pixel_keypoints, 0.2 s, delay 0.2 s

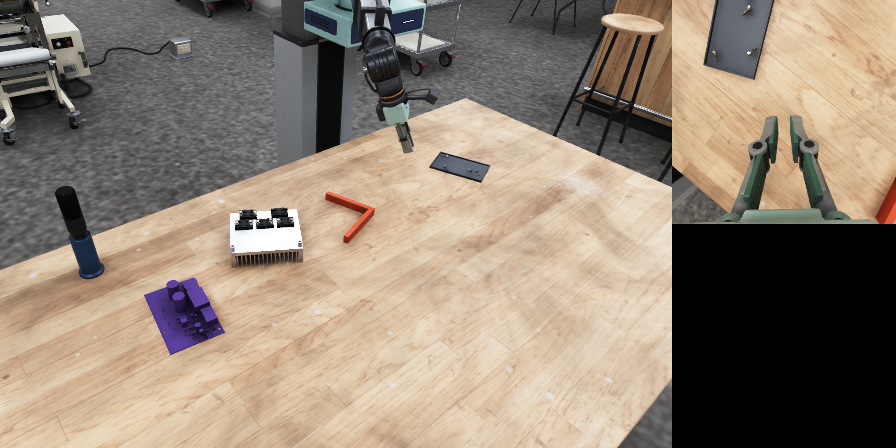R 186 -206 1308, 34 72 60, -17 67 -72, 13. Base. Camera 723, 4 -79 -61

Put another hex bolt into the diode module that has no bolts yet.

R604306536603359541602370543
